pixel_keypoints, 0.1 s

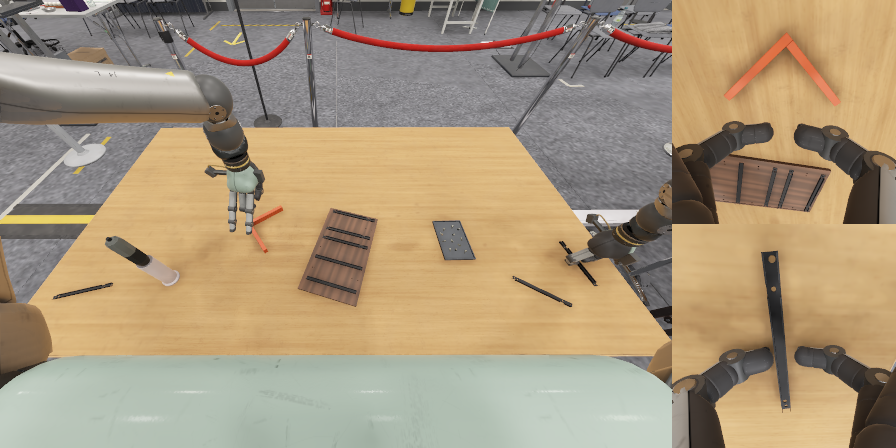R 749 117 700, 5 56 82, 99 -14 3, 16, tips 0 -18 130, 23 102 129, 0 16 131, -23 102 130. L -236 -60 667, 0 57 82, 17 -81 57, 16, tips 0 17 129, 23 -102 129, 0 -16 130, -23 -102 129. Base. Head 0 55. Camera 645, 0 -57 -82

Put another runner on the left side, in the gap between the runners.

R776526500735556500743554500t500501500i500500500m500500500r500500500 L406422500421463496418473504t500500500i500500500m500500500r500501500 B500500500
